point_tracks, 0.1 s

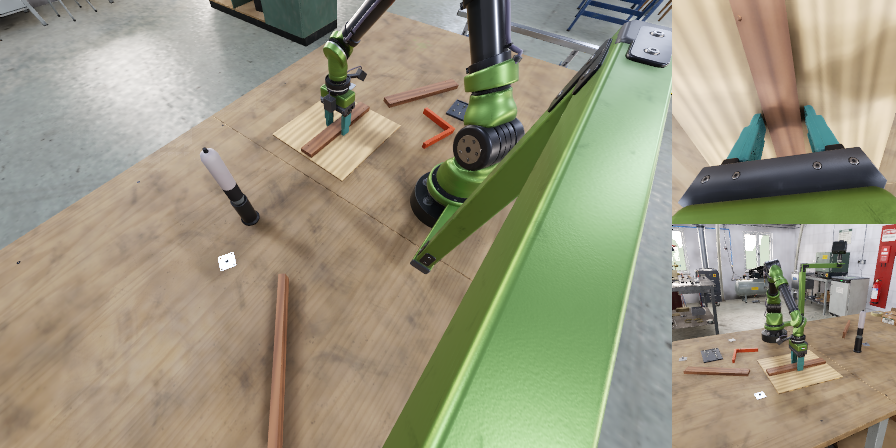R 5 -324 747, 0 47 88, 76 57 -30, 56. Camera 527, 0 -47 -88
0: (336.7, 88.8, 0.641)
1: (327.8, 119.9, 0.759)
2: (345.3, 130.1, 0.736)

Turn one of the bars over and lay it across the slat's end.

0: (336.7, 86.9, 0.636)
1: (327.8, 118.5, 0.754)
2: (345.3, 128.6, 0.731)
